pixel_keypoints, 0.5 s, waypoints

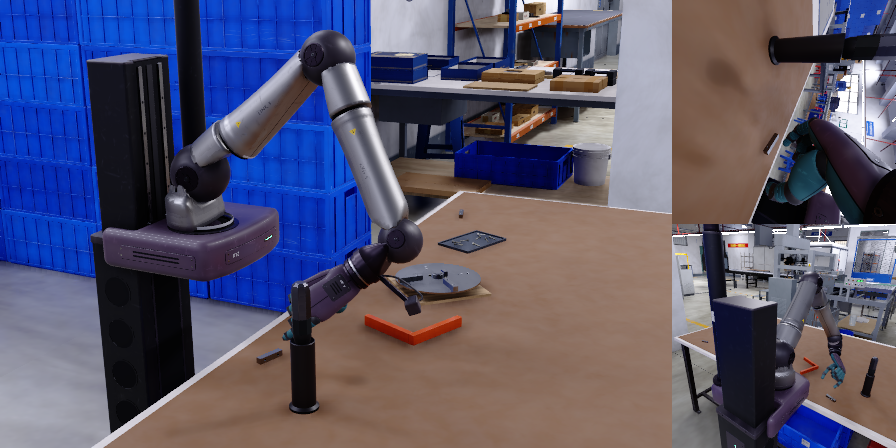R -59 181 1570, -49 49 72, -65 33 -68, 40, tips 15 9 124, 15 85 126, 6 44 74, -10 40 66, -21 40 60. Base. Camera 682, -1 -96 -29

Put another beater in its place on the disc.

R494629496470662495444679492t500500500i500500500m500500501r500500500l500500500 B500500500
